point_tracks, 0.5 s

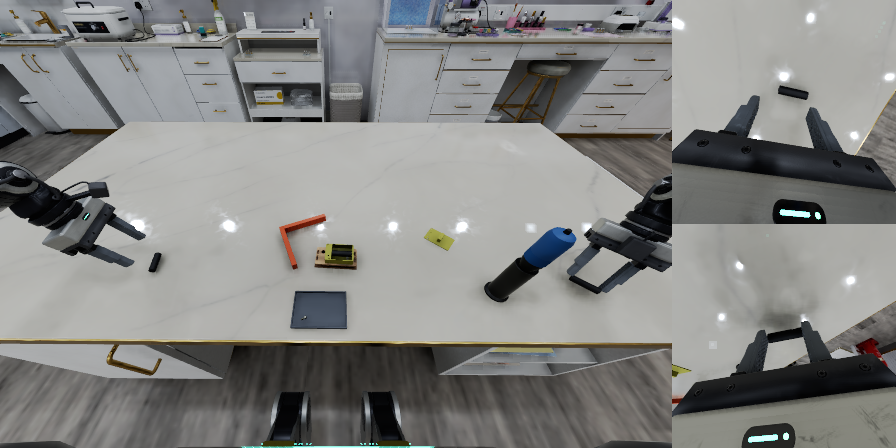R 556 118 491, -27 83 48, 73 51 -46, 47. L -472 55 517, 33 57 75, 21 73 -65, 66. Base. Head 0 48. Camera 1237, 0 -67 -74
0: (639.3, 232.3, 0.434)
1: (570.0, 267.6, 0.507)
2: (608.5, 286.6, 0.476)
10: (67.0, 216.1, 0.427)
11: (123.4, 262.8, 0.490)
12: (137.6, 232.9, 0.545)
base: (0.000, 0.000, 0.000)
head: (-0.001, 0.837)

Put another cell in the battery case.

0: (648.4, 227.7, 0.419)
1: (578.2, 265.4, 0.493)
2: (612.2, 281.8, 0.466)
10: (66.9, 216.2, 0.427)
11: (123.3, 262.8, 0.489)
12: (137.5, 232.9, 0.545)
head: (-0.001, 0.835)
